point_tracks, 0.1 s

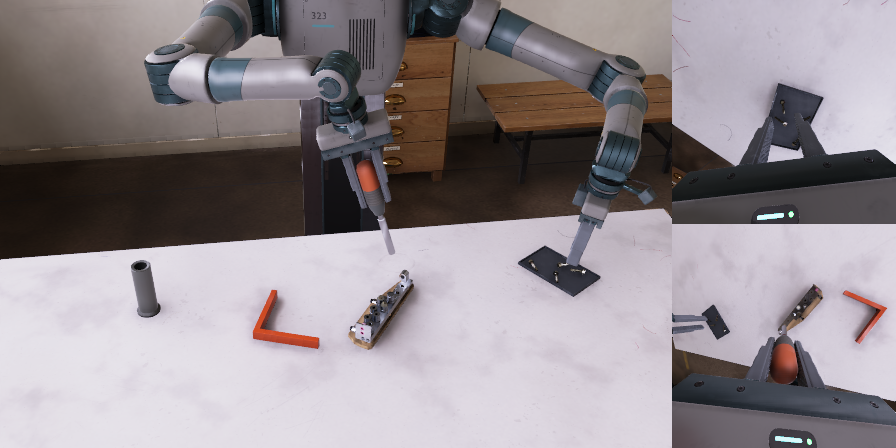R 73 -51 1424, 28 76 58, -96 25 13, 35. L 515 62 1624, -13 78 61, -41 52 -75, 40. Base. Camera 1032, -1 -82 -57
0: (356.9, 143.3, 1.354)
1: (387.7, 192.1, 1.421)
2: (359.5, 199.6, 1.428)
10: (593.4, 207.6, 1.550)
11: (572.2, 259.6, 1.601)
12: (577.1, 244.3, 1.646)
base: (0.000, 0.000, 0.000)

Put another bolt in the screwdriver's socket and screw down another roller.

0: (356.8, 142.8, 1.354)
1: (385.1, 192.2, 1.421)
2: (361.9, 198.4, 1.426)
10: (591.8, 209.3, 1.554)
11: (573.6, 257.8, 1.615)
12: (576.3, 250.1, 1.638)
